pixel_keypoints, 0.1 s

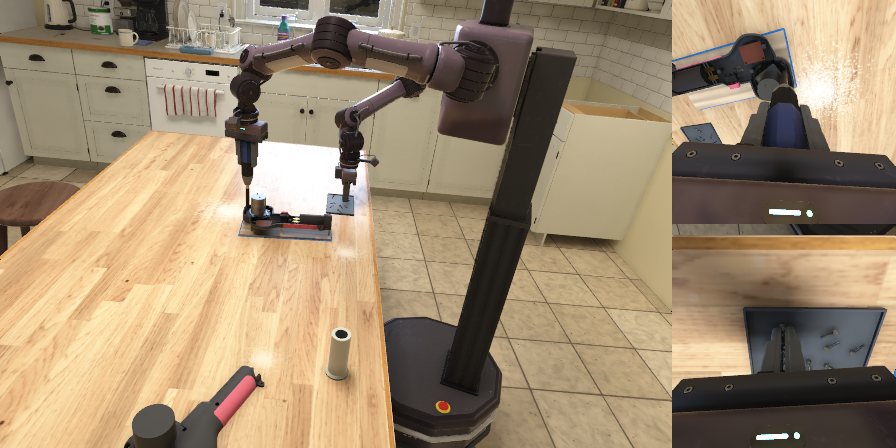R 33 -93 1645, -9 87 48, 7 49 -87, 2. L -256 -182 1349, -7 85 52, -95 -21 21, 32. Base. Camera 725, 9 -87 -48

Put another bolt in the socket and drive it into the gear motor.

R512413501508459498509462503 L410346498408404496414406501 B500500500
